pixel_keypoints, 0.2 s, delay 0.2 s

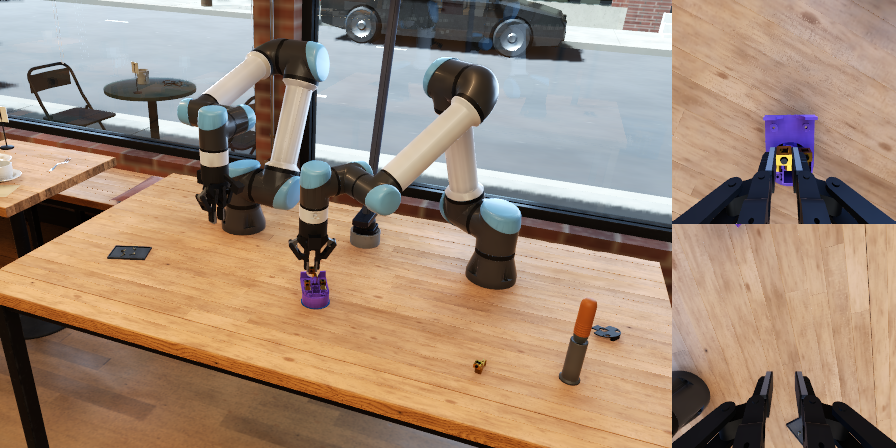R -334 -30 1663, -5 90 43, -55 33 -76, 24. L -66 107 1627, -5 84 54, 99 -2 13, 16. Camera 1664, 4 -90 -43

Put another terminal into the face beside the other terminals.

R379422500 L476500513479557506471558506
